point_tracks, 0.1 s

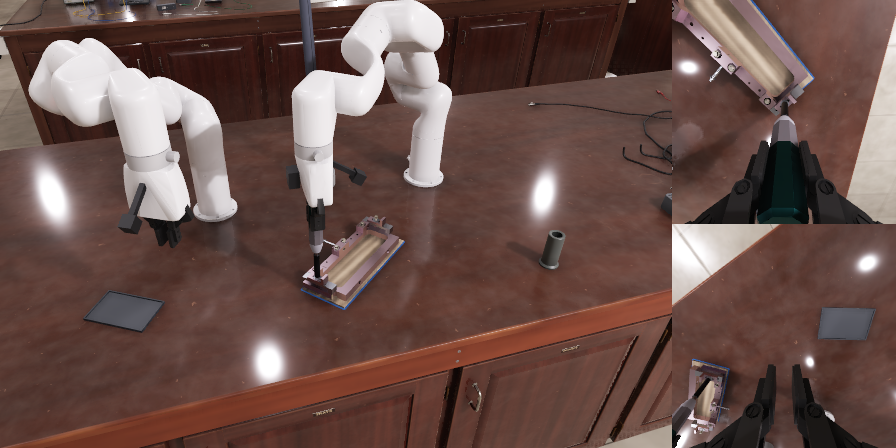R -315 16 964, 1 82 58, -97 -13 20, 16. L -43 -18 1096, 0 82 57, 24 55 -80, 29. Camera 839, 0 -82 -58
0: (153.2, 175.6, 0.895)
1: (175.5, 232.6, 0.960)
2: (158.2, 230.1, 0.968)
10: (313.2, 164.6, 1.028)
11: (317.1, 220.9, 1.077)
12: (312.2, 208.6, 1.116)

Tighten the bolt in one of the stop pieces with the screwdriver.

10: (313.0, 168.1, 1.033)
11: (315.9, 219.8, 1.095)
12: (313.9, 214.7, 1.110)
